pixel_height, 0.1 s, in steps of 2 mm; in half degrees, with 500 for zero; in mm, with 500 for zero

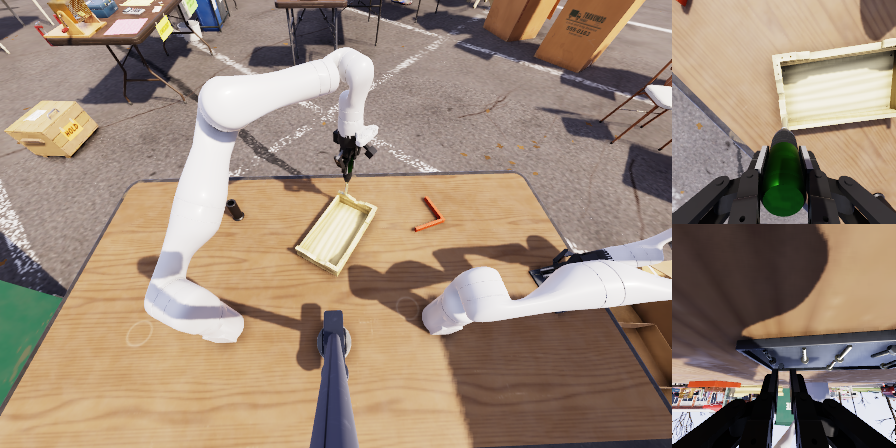R 737 780 307, -77 64 -2, 2 0 -100, 12. L 43 591 626, 0 100 -1, -62 0 -79, 33. Camera 1573, 0 84 54, 100 0 0

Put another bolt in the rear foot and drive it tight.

R550273395500505500500 L347165489500500500467
